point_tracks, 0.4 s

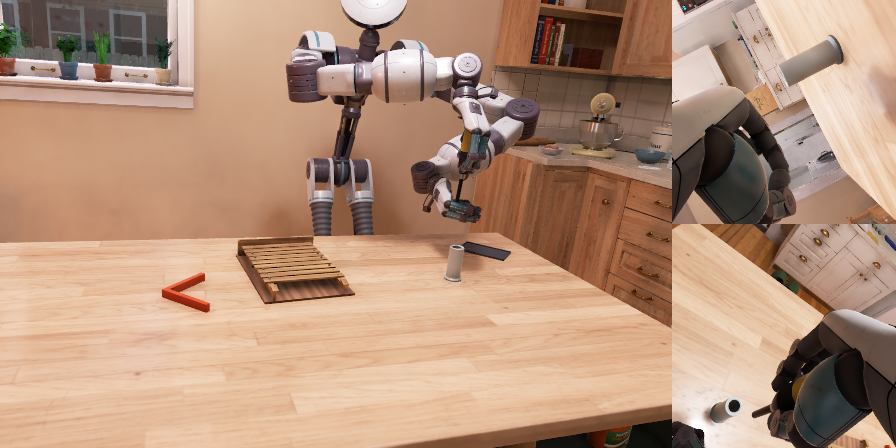R 344 -160 1410, -21 91 35, 15 38 -91, 21, tips 22 39 152, 33 79 154, 8 81 154. L 419 -20 1529, 87 36 -35, 45 -27 85, 0, tips 24 -50 133, 28 -65 134, 9 -56 78. Base. Camera 539, 8 -95 -29
0: (477.7, 118.8, 1.368)
1: (461.3, 161.0, 1.428)
2: (467.0, 165.3, 1.391)
3: (0.022, 0.039, 0.152)
4: (0.033, 0.079, 0.154)
5: (0.008, 0.081, 0.154)
10: (440.9, 201.8, 1.571)
11: (480.6, 215.1, 1.538)
12: (479.1, 216.8, 1.521)
13: (0.024, -0.050, 0.133)
14: (0.028, -0.065, 0.134)
15: (0.009, -0.056, 0.078)
base: (0.000, 0.000, 0.000)

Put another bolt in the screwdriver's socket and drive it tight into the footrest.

0: (498.3, 119.9, 1.400)
1: (485.4, 161.8, 1.459)
2: (488.3, 164.6, 1.435)
3: (0.022, 0.062, 0.144)
4: (0.032, 0.072, 0.152)
5: (0.009, 0.068, 0.148)
10: (440.3, 201.9, 1.571)
11: (480.0, 213.1, 1.521)
12: (478.0, 213.3, 1.504)
13: (0.025, -0.053, 0.131)
14: (0.029, -0.063, 0.134)
15: (0.009, -0.055, 0.079)
